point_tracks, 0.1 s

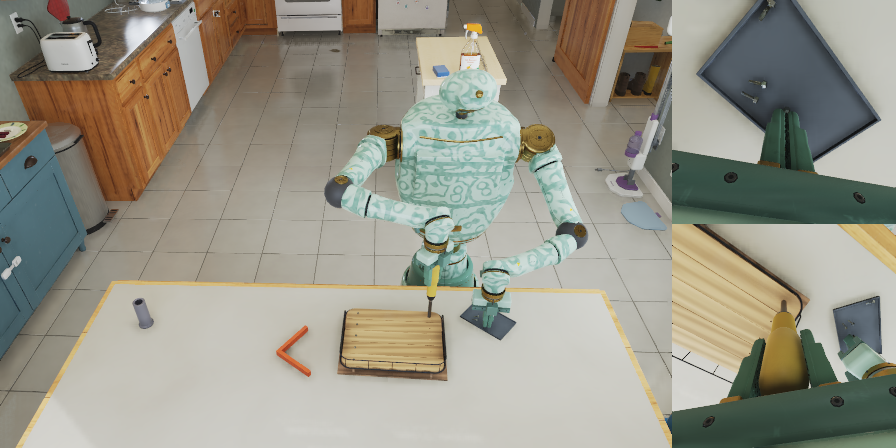R 287 161 1600, 4 80 60, 75 -42 51, 34. L 476 310 1698, 4 80 60, 99 7 -16, 2. Base. Camera 1305, -4 -80 -60
0: (434.6, 245.8, 1.528)
1: (425.8, 281.5, 1.586)
2: (437.8, 273.0, 1.613)
10: (491.2, 294.2, 1.626)
11: (489.7, 321.9, 1.696)
12: (482.6, 321.3, 1.699)
base: (0.000, 0.000, 0.000)

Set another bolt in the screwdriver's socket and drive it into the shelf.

0: (434.3, 247.3, 1.531)
1: (429.1, 280.0, 1.598)
2: (433.6, 276.8, 1.608)
10: (491.4, 293.5, 1.623)
11: (489.9, 321.4, 1.693)
12: (482.9, 320.7, 1.696)
